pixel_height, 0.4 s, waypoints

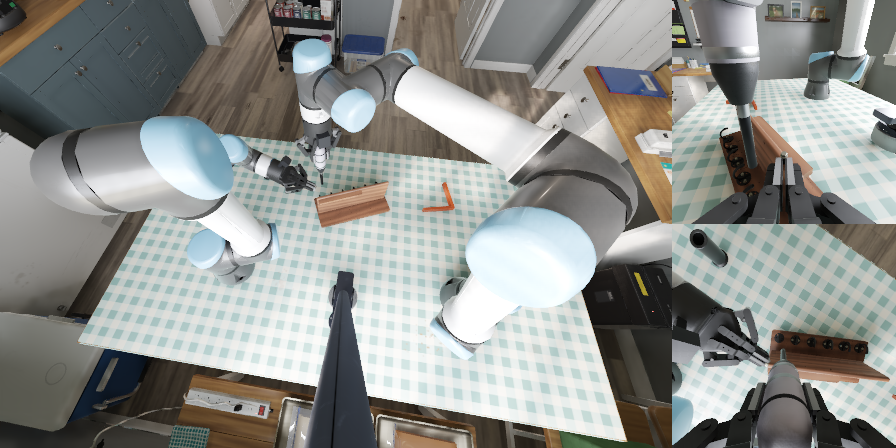R -50 540 492, -1 100 3, 92 0 38, 35. L -97 681 472, 91 30 -30, -31 0 -95, 2. Camera 842, 0 91 42, 100 0 0

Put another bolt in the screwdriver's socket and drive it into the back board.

R309144351499476500491 L306181166498511494498
